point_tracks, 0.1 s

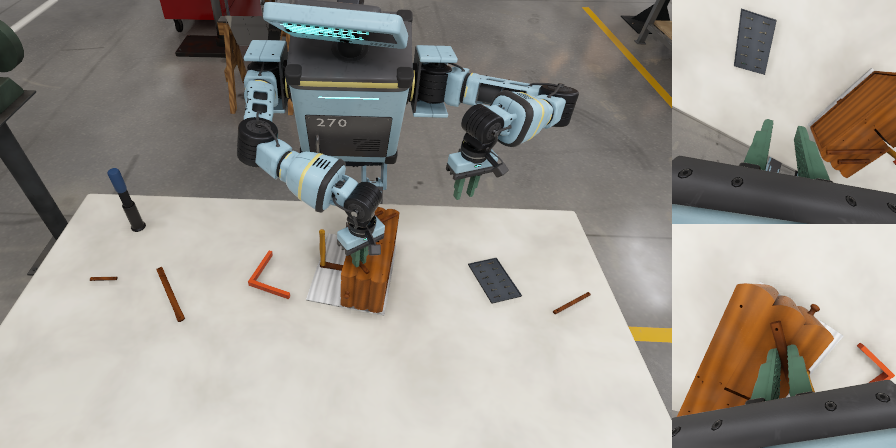R 61 94 1160, 0 69 72, -85 38 -37, 11. L 333 -82 1156, 0 70 71, -96 21 -20, 27. Base. Camera 1823, 0 -70 -71
0: (360.3, 227.5, 1.074)
1: (363.1, 256.6, 1.166)
2: (353.3, 261.5, 1.154)
10: (473.0, 154.3, 1.071)
11: (454.7, 193.5, 1.152)
12: (471.0, 189.9, 1.161)
base: (0.000, 0.000, 0.000)

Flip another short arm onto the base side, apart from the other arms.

0: (360.3, 227.5, 1.074)
1: (362.7, 256.8, 1.165)
2: (353.7, 261.3, 1.155)
10: (473.0, 154.4, 1.071)
11: (454.7, 193.5, 1.152)
12: (471.0, 189.9, 1.161)
